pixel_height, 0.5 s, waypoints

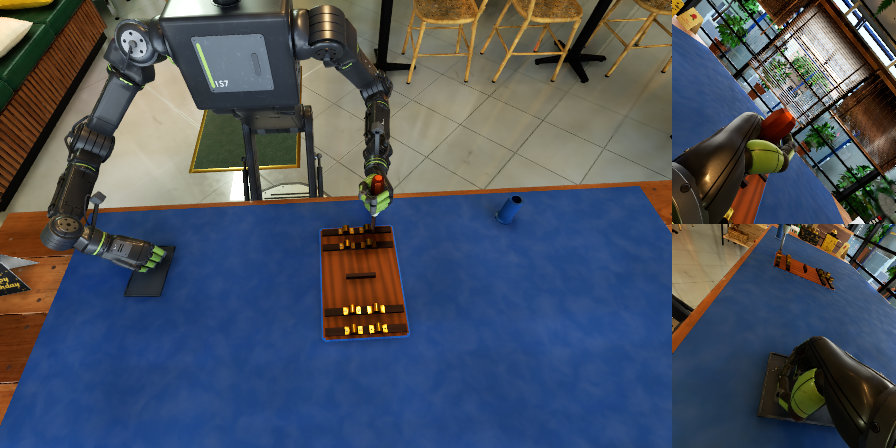R -518 819 423, 6 97 25, 97 0 -25, 0, tips 18 39 106, 20 52 108, 6 44 69, -10 41 61, -21 40 55. L 36 638 451, -70 -6 -71, -71 12 69, 0, tips 35 -64 102, 20 -37 68, 6 -36 68, -9 -32 63, -22 -30 61. Base. Camera 824, -2 85 53, 100 2 0

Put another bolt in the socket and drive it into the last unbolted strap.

R154251019500499500500t500505497i501496498m500501495r500501496l500502496 L357205186500501500500t500498499i502490490m500490490r499488490l500490484 B500499500
